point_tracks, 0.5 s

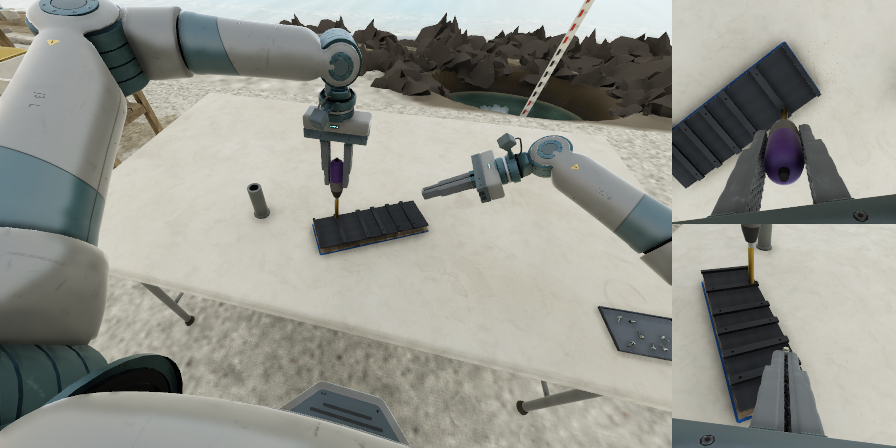R 245 -83 689, -80 23 56, 23 -75 62, 2. L 2 -106 622, 0 64 77, -97 -18 15, 33. Base. Head 14 50. Camera 1339, 0 -64 -77
0: (475.9, 177.4, 0.622)
1: (426.5, 194.7, 0.683)
2: (426.5, 189.2, 0.696)
10: (336.2, 133.9, 0.530)
11: (325.2, 177.4, 0.626)
12: (346.6, 180.7, 0.618)
base: (0.000, 0.000, 0.000)
head: (0.245, 0.873)

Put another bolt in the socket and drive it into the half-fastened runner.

0: (475.9, 177.4, 0.622)
1: (426.5, 194.5, 0.683)
2: (426.5, 189.4, 0.696)
10: (335.9, 135.4, 0.534)
11: (331.6, 179.4, 0.627)
12: (339.7, 180.6, 0.624)
head: (0.242, 0.874)
